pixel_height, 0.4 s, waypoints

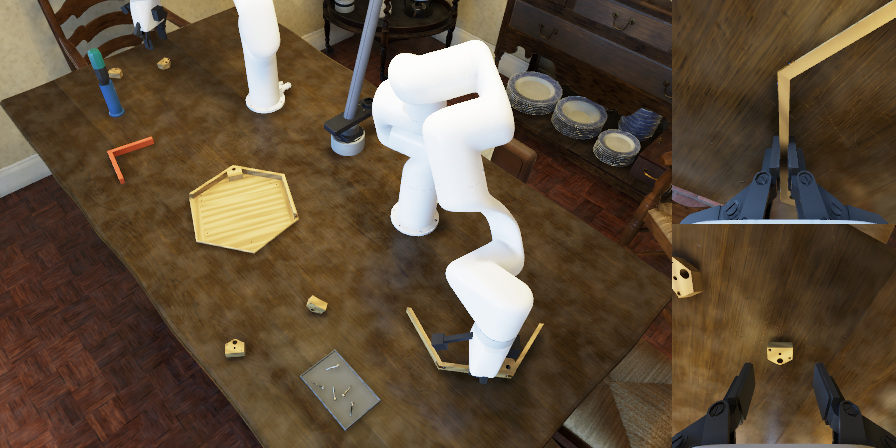R -603 986 1631, 0 100 0, 46 0 89, 62. L 296 1045 488, 0 100 0, 14 0 99, 7. Camera 1084, 0 77 64, 100 0 0

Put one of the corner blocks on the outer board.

R154037098 L456341088501501501493
